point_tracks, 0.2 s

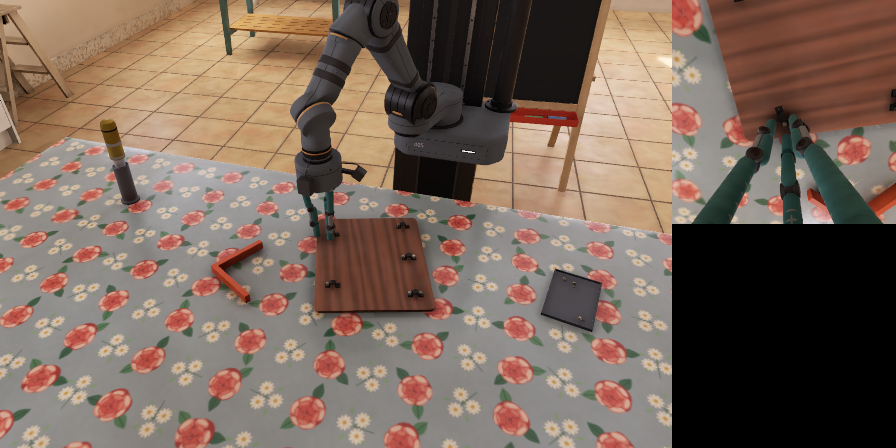R -25 15 1207, 7 79 61, 56 47 -68, 25. Base. Camera 766, -1 -80 -60
0: (319.8, 186.7, 1.135)
1: (319.1, 224.9, 1.223)
2: (329.4, 233.9, 1.192)
base: (0.000, 0.000, 0.000)

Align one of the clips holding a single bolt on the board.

0: (327.0, 185.6, 1.134)
1: (321.9, 224.7, 1.219)
2: (334.4, 233.1, 1.192)
